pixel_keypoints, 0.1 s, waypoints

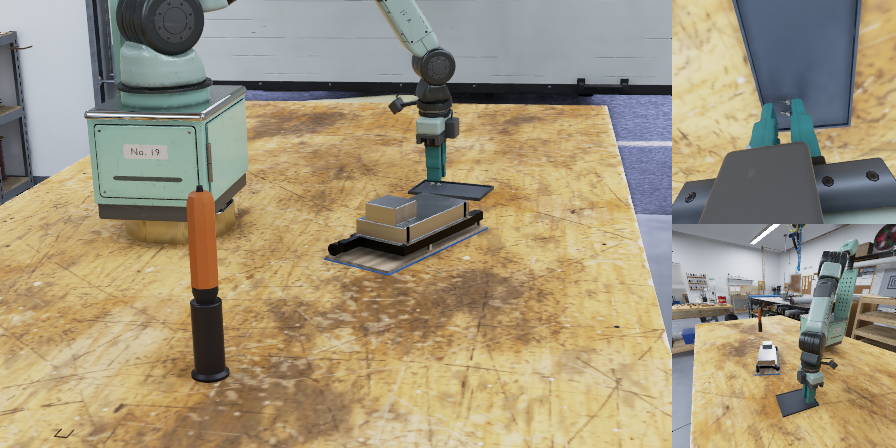R 203 -104 2124, 6 93 36, -40 35 -85, 17. Camera 570, -2 -95 -30

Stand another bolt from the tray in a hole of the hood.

R593335494598413498597423500
